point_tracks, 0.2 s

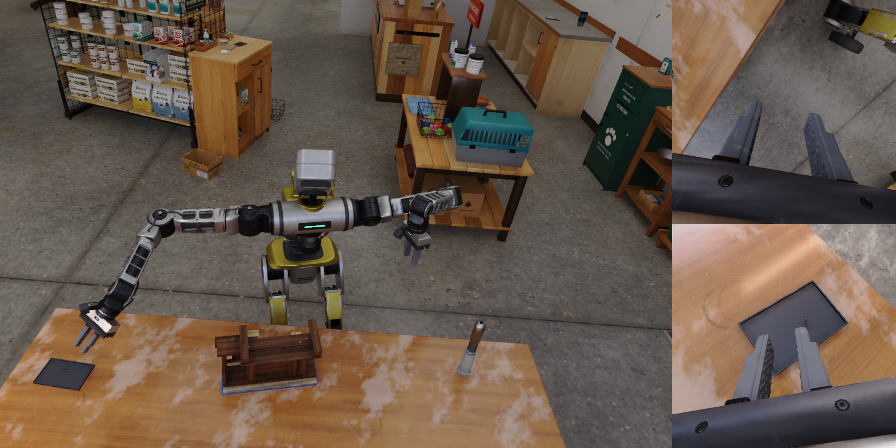R -780 374 1495, -59 81 2, -78 -58 23, 22. L 255 113 1665, -7 81 59, -39 -56 73, 41. Base. Camera 1346, 8 -81 -58
0: (103.6, 313.5, 1.493)
1: (85.4, 349.2, 1.490)
2: (76.3, 340.5, 1.500)
10: (415.7, 227.8, 1.594)
11: (405.4, 250.6, 1.687)
12: (414.3, 261.5, 1.643)
base: (0.000, 0.000, 0.000)

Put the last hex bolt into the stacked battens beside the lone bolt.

0: (96.3, 320.5, 1.499)
1: (75.4, 354.8, 1.495)
2: (69.7, 345.3, 1.515)
10: (415.7, 227.6, 1.593)
11: (405.5, 250.4, 1.686)
12: (414.4, 261.3, 1.642)
